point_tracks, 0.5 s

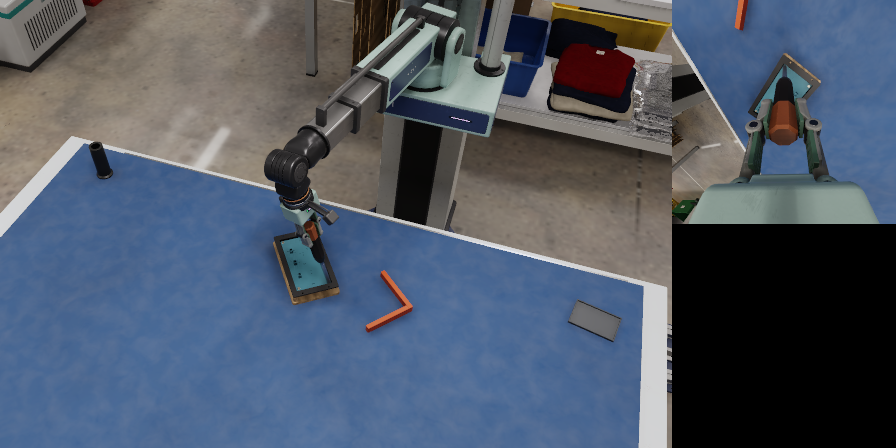R -57 25 1544, 20 62 76, -57 70 -42, 27. Base. Camera 1390, 1 -66 -75
0: (298.1, 200.8, 1.453)
1: (316.5, 226.8, 1.554)
2: (304.6, 241.1, 1.534)
base: (0.000, 0.000, 0.000)

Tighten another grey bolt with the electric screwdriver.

0: (264.8, 209.5, 1.460)
1: (292.9, 234.8, 1.550)
2: (288.3, 241.7, 1.544)
